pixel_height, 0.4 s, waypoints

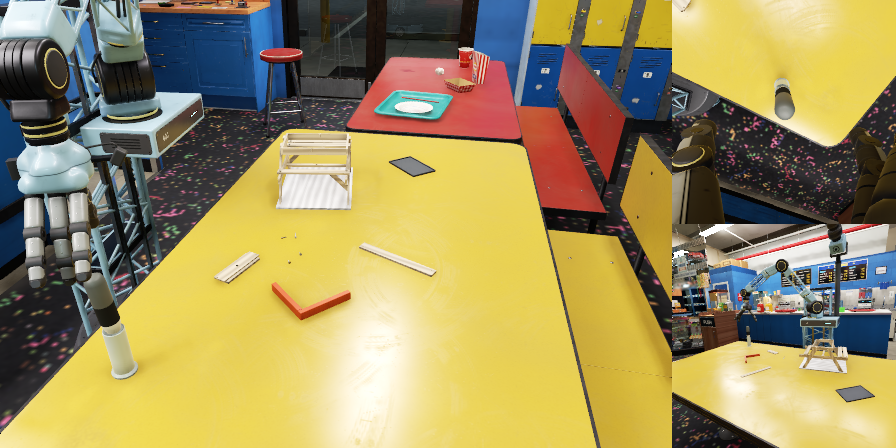R -424 440 725, 2 100 -3, 23 -3 -97, 152, tips 0 -93 176, 30 124 157, 0 91 178, -30 124 157. Base. Camera 729, 0 49 87, 100 1 0

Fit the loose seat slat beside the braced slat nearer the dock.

R091241284500492500489t500511500i500501500m500489500r500500500 B500500500
